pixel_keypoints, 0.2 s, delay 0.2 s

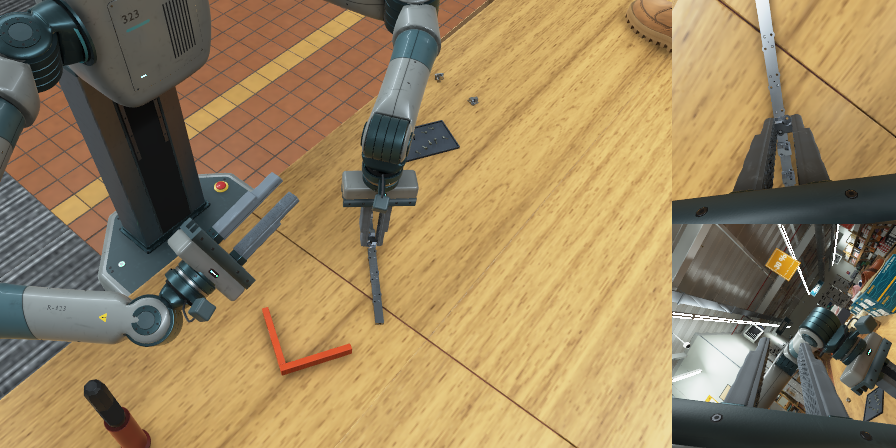R -82 -47 902, 69 -71 14, 49 60 63, 34. L 69 27 1184, -5 63 77, -100 2 -8, 19. Base. Camera 1020, 0 -61 -79

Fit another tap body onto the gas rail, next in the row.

R387538500 L539476523530533524540532522 B500500500
